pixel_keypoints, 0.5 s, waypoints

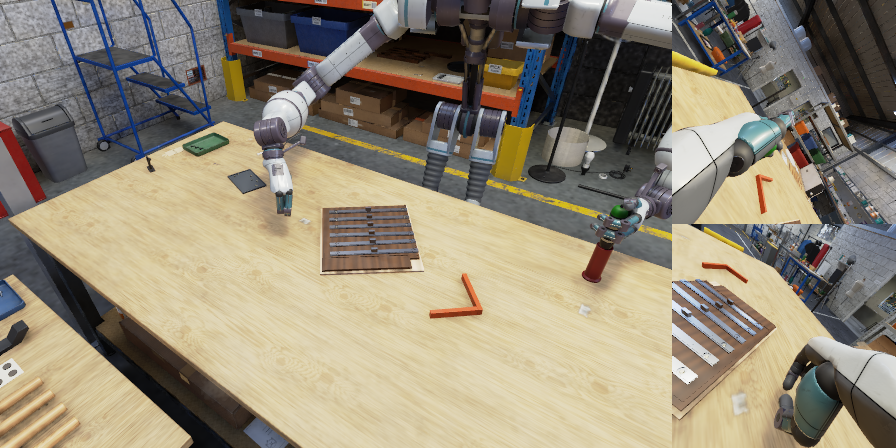R -157 -40 1364, 3 80 60, 14 59 -80, 0, tips 24 43 133, 27 74 135, 9 54 93. L 631 -35 1073, -99 -12 8, 14 -61 78, 0, tips 83 -118 98, 33 -101 130, 7 -105 137. Base. Camera 844, -3 -80 -60

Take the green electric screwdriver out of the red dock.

R446431500450476503450483497t500500501i500500500m500500500 L803480509751472515754479515t499500500i500500500m500501500 B500500500
